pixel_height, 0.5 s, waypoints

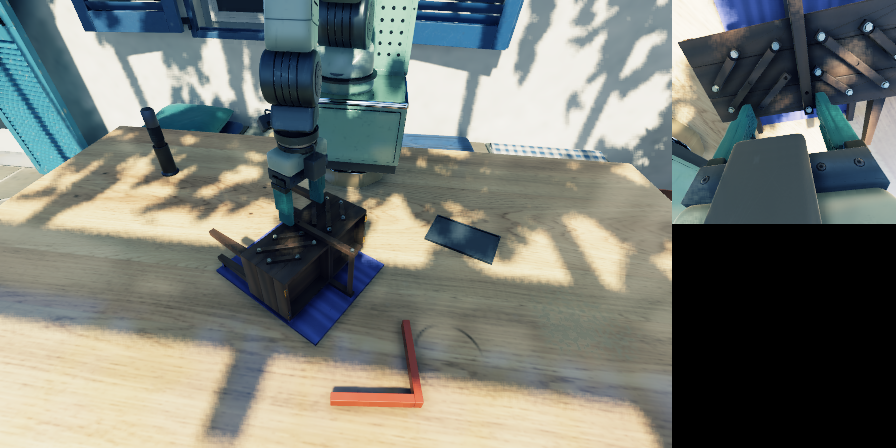R -58 362 460, 0 100 0, -60 0 -80, 73. Camera 502, 1 66 75, 100 -1 0

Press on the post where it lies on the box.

R294205151501499501457
